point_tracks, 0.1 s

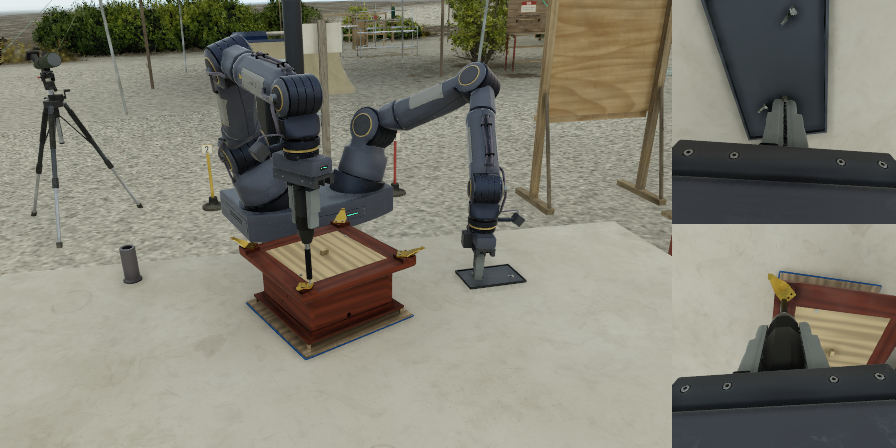R -57 -10 1026, 4 93 37, -72 -23 66, 31. L 354 125 1394, 1 93 37, -3 37 -93, 1. Base. Camera 659, -3 -93 -37
0: (300.1, 154.0, 0.981)
1: (314.0, 220.7, 1.009)
2: (294.9, 214.4, 1.043)
10: (480.8, 228.5, 1.350)
11: (477.6, 274.9, 1.384)
12: (475.8, 271.0, 1.404)
base: (0.000, 0.000, 0.000)

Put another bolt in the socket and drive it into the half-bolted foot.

0: (300.2, 153.8, 0.981)
1: (312.2, 219.9, 1.012)
2: (296.8, 214.8, 1.039)
10: (480.7, 228.6, 1.350)
11: (477.5, 275.0, 1.384)
12: (475.7, 271.0, 1.405)
